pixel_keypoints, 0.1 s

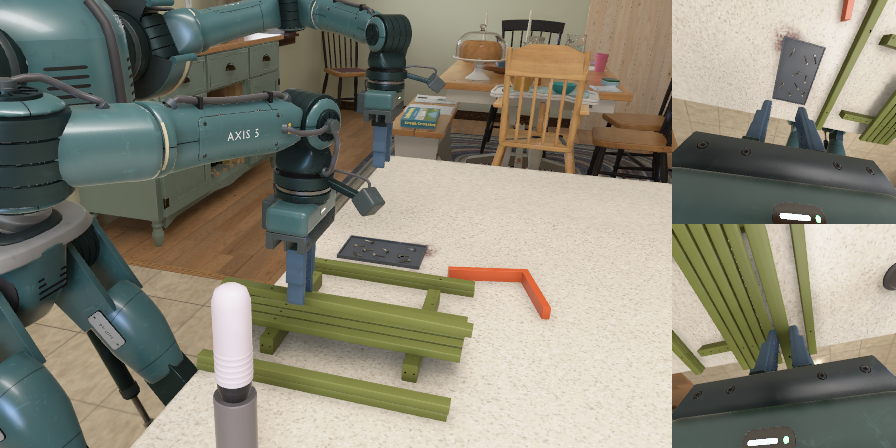R -44 79 742, -5 93 37, -29 34 -89, 17. L 80 -117 1075, -3 93 37, -29 34 -89, 34. Base. Camera 452, 2 -93 -36

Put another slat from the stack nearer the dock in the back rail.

R465494538462619526457630547 L548297500
